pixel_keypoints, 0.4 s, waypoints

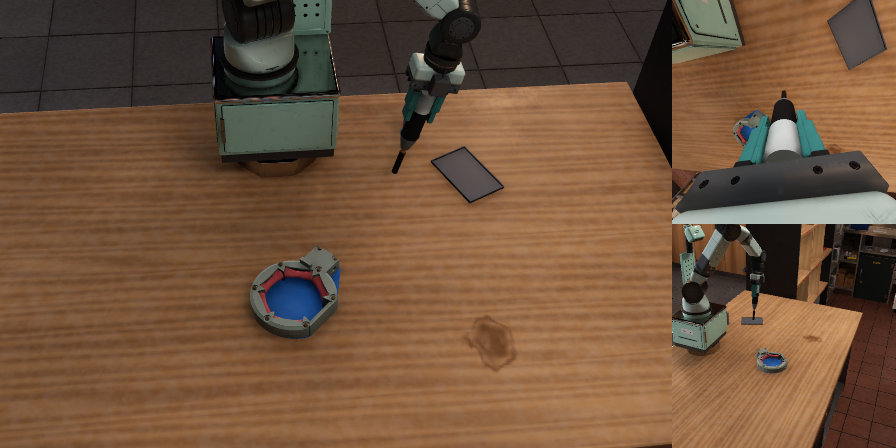R 159 -213 1727, -25 67 70, 96 7 28, 36. Camera 1429, 4 -66 -75

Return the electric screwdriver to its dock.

R604181556583254558603255553
